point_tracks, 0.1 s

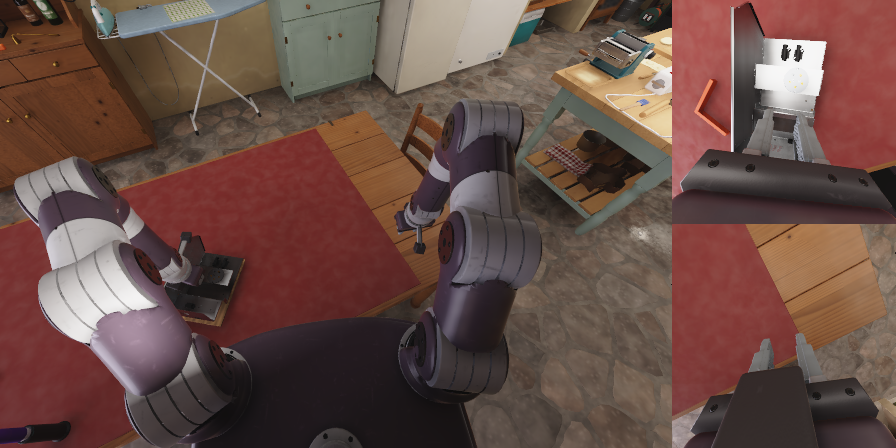R 217 12 882, 3 26 96, 98 -18 1, 34. L -422 158 853, -16 32 93, 95 30 6, 30. Base. Camera 1757, 0 -54 -84
0: (415.3, 215.8, 0.767)
1: (397.4, 228.6, 0.882)
2: (414.8, 225.4, 0.883)
10: (177.9, 269.6, 0.741)
11: (200.5, 279.0, 0.854)
12: (183.8, 274.0, 0.852)
base: (0.000, 0.000, 0.000)

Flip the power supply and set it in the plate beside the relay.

0: (419.2, 215.4, 0.763)
1: (400.6, 233.9, 0.871)
2: (418.1, 231.2, 0.874)
10: (172.1, 273.7, 0.736)
11: (192.7, 286.2, 0.843)
12: (186.1, 284.7, 0.843)
